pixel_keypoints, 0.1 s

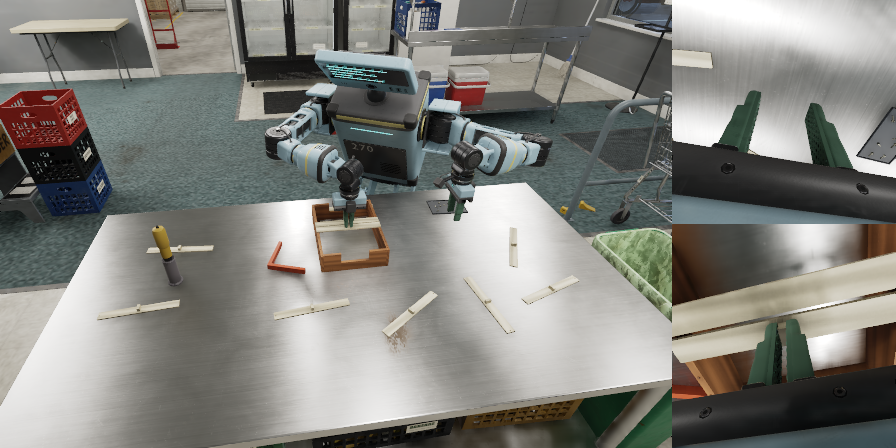R 45 -2 1393, 0 80 60, 99 -8 12, 7. L 390 -38 1287, 0 80 60, -15 -59 79, 44. Base. Camera 1681, 0 -80 -60

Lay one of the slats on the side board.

R512456500506498499517497501 L623435499612474499620490499 B500500500
